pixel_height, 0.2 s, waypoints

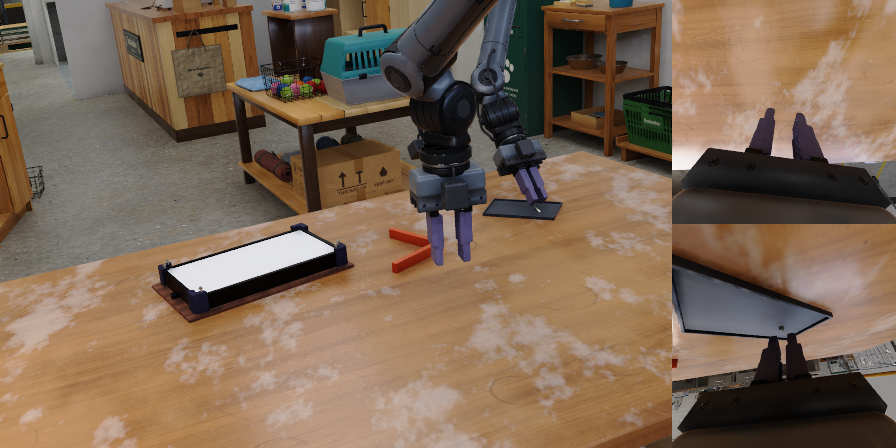R 368 549 1543, 22 70 -68, 95 0 30, 12. L 120 431 1010, 0 100 -1, 99 0 15, 28. Base. Camera 583, -3 35 94, 100 10 0

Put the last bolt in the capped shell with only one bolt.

R536197031500500500500 L450252152 B500500500
